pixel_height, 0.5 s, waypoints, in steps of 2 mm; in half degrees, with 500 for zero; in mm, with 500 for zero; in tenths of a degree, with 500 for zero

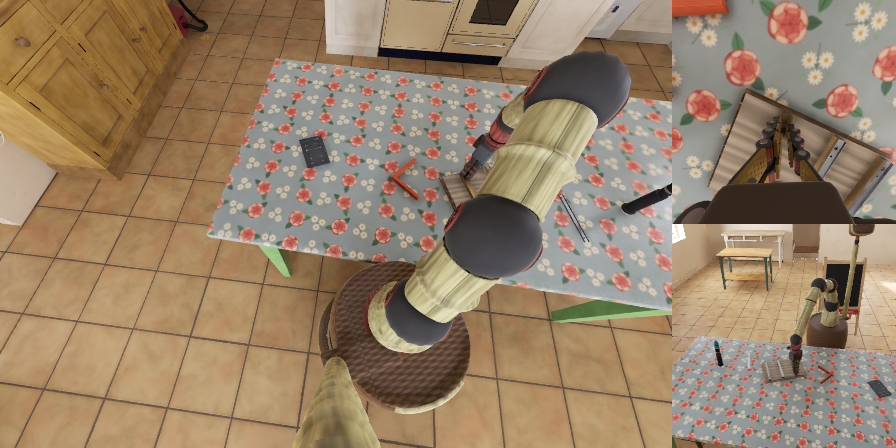R 497 823 573, 0 100 3, 75 -2 66, 6. Base. Camera 1632, 0 91 40, 100 0 0

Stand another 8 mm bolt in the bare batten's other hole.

R467172405500500500505 B500500500
